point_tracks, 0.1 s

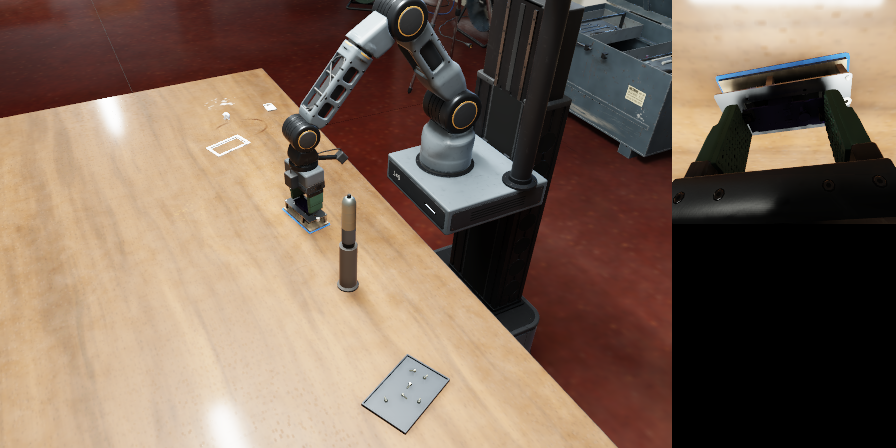R -73 -62 1518, 3 78 63, 59 49 -64, 66. Base. Camera 934, 0 -79 -61
0: (302.2, 157.2, 1.443)
1: (296.0, 190.1, 1.546)
2: (315.3, 206.3, 1.491)
base: (0.000, 0.000, 0.000)

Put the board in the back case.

0: (302.2, 158.3, 1.444)
1: (296.3, 191.4, 1.547)
2: (315.0, 207.1, 1.493)
